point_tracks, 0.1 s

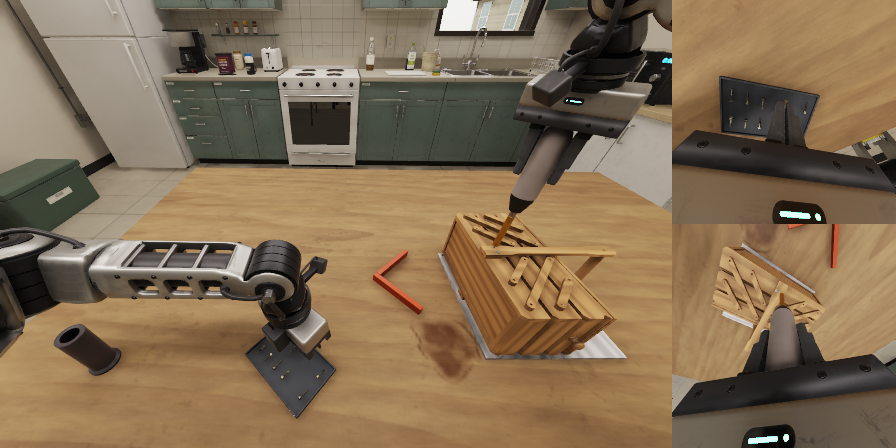R 312 -83 375, 9 72 69, -69 -45 56, 36. L -56 220 434, 10 78 62, 74 36 -57, 2. Base. Camera 487, 0 -78 -62
0: (584.8, 82.3, 0.292)
1: (558.7, 175.2, 0.359)
2: (516.9, 163.4, 0.391)
10: (289.3, 308.6, 0.360)
11: (307.9, 349.9, 0.428)
12: (299.8, 342.1, 0.441)
base: (0.000, 0.000, 0.000)

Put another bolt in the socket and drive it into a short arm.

0: (583.6, 85.0, 0.294)
1: (553.8, 175.9, 0.364)
2: (519.6, 166.1, 0.390)
10: (288.8, 293.4, 0.356)
11: (320.1, 336.1, 0.421)
12: (313.5, 328.6, 0.435)
